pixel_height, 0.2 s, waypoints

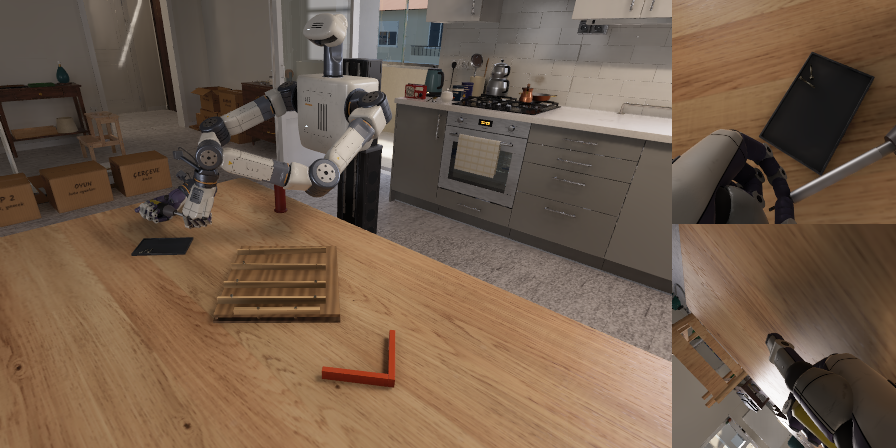R -596 463 1098, -56 -40 -73, -41 90 -17, 0, tips 68 94 80, 21 43 84, 5 41 81, -11 39 78, -29 45 75. L -390 501 1052, 1 86 51, 41 -47 78, 0, tips 19 -41 106, 21 -53 107, 6 -45 63, -10 -43 56, -22 -42 51. Base. Camera 564, 1 43 90, 100 -1 0

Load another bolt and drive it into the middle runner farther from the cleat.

R138203102500501498500t498501501i500499496m500501495r500500495l500500498 L202221065500500500500t500496498i499503498m500500501r500500500l500500500
